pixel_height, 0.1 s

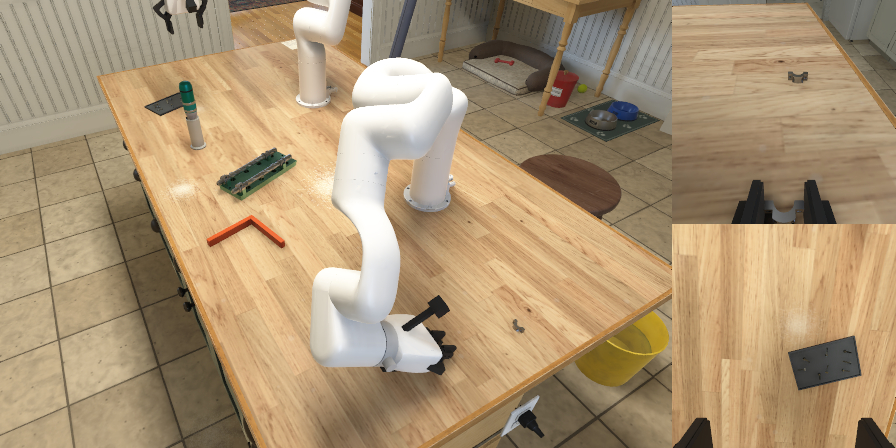R -479 501 1538, 1 100 0, -82 1 -57, 89. L 194 745 514, 77 54 35, 42 0 -91, 27. Camera 771, 0 66 76, 100 0 0

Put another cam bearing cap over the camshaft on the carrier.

R185025270 L437343026500500500473
